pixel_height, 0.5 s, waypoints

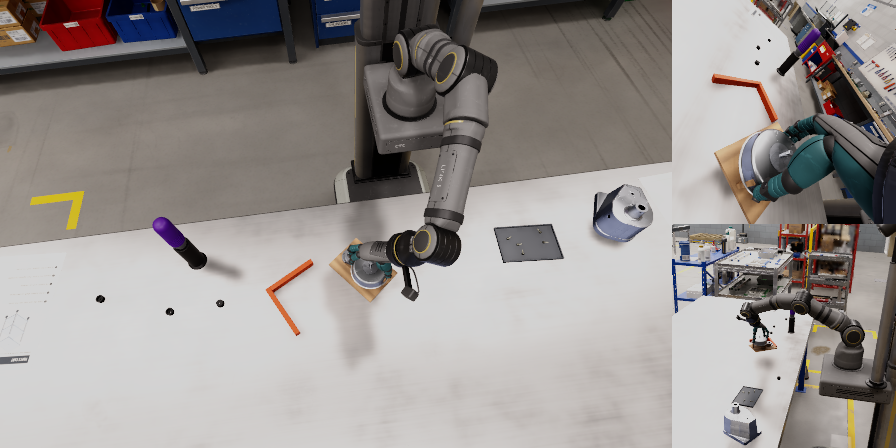R 45 764 287, 0 100 0, -90 0 43, 71, tips 13 -2 105, 18 82 106, 3 82 105. Base. Camera 870, -4 89 46, 100 4 0

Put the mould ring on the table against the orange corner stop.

R366266110500519500485t502547493i499468498m500485499 B500500500
